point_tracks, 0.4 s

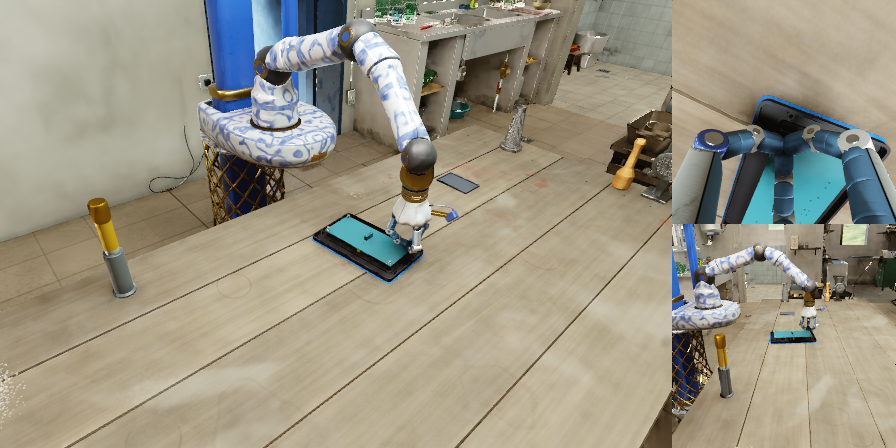R 179 56 1075, 1 79 61, -77 39 -50, 0, tips 0 -9 132, 7 4 131, -6 3 132. Base. Camera 679, 4 -82 -57
0: (412.2, 205.8, 1.002)
1: (410.4, 243.9, 1.080)
2: (404.8, 247.3, 1.070)
3: (0.000, -0.009, 0.132)
4: (0.007, 0.004, 0.131)
5: (-0.006, 0.003, 0.132)
base: (0.000, 0.000, 0.000)

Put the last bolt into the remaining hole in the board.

0: (413.7, 205.9, 1.004)
1: (410.7, 244.4, 1.081)
2: (404.9, 247.7, 1.070)
4: (0.006, 0.004, 0.131)
5: (-0.005, 0.003, 0.131)
